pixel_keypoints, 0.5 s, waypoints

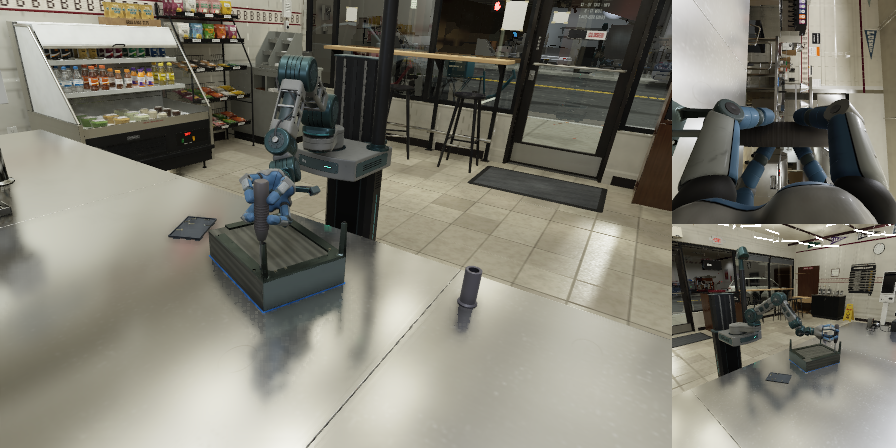R -159 -33 933, -9 41 -91, -66 -71 -26, 41, tips 0 -30 155, 30 0 155, 0 29 155, -29 0 155. Base. Camera 1358, 5 -91 -41

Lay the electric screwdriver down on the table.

R433432497428473497412451501t501518492i468500483m507468482r530499484 B500500500
